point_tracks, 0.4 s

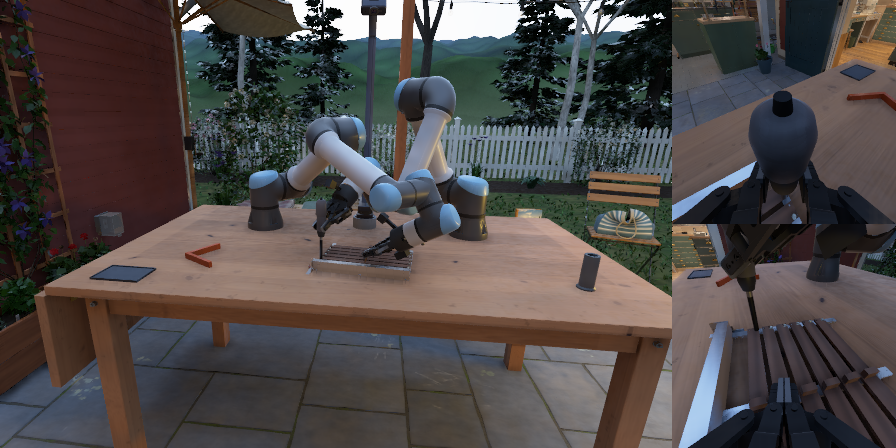R 105 91 1192, -75 39 54, 48 -25 84, 0. L -43 -1 1191, -58 71 -41, -72 -20 66, 29. Camera 470, 1 -96 -28
0: (400.2, 238.0, 1.127)
1: (367.0, 252.7, 1.184)
2: (369.6, 250.8, 1.200)
10: (343.0, 197.0, 1.240)
11: (316.2, 221.2, 1.207)
12: (327.0, 224.3, 1.174)

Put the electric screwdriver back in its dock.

0: (399.7, 239.4, 1.130)
1: (366.7, 254.1, 1.186)
2: (369.2, 252.1, 1.203)
10: (343.0, 192.9, 1.235)
11: (319.2, 218.0, 1.192)
12: (323.6, 219.2, 1.179)
